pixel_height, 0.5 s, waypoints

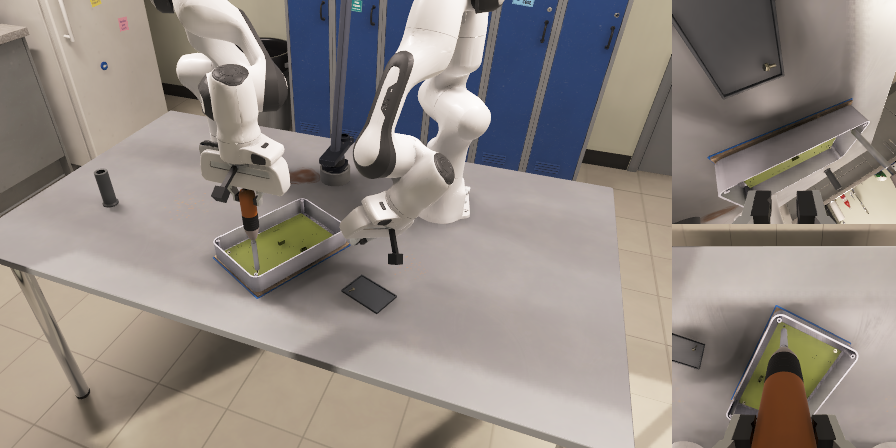R -199 615 935, 0 100 0, -93 0 37, 36. L 52 748 950, -60 79 14, -69 -43 -58, 17. Camera 880, 0 59 81, 100 1 0

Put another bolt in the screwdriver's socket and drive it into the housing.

R246197266500500500464 L357246118480536486500
